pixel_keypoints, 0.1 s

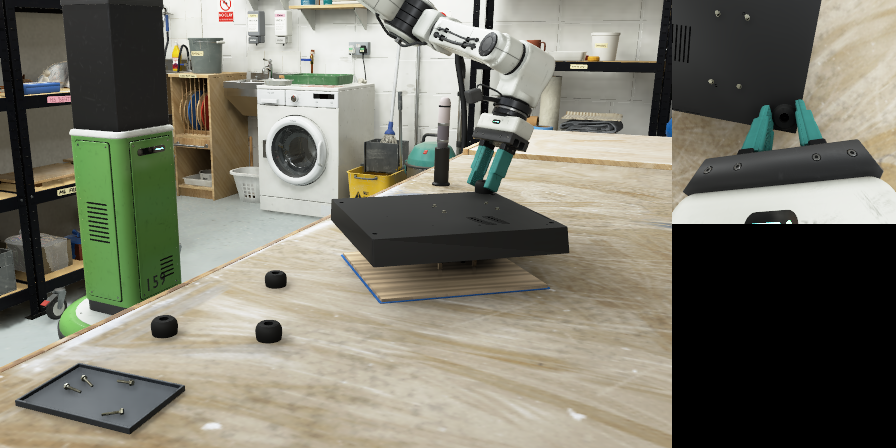R 270 -77 1270, -36 93 1, -54 -22 81, 33. Base. Camera 375, 0 -97 -26

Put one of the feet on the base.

R669347501655441502637435499
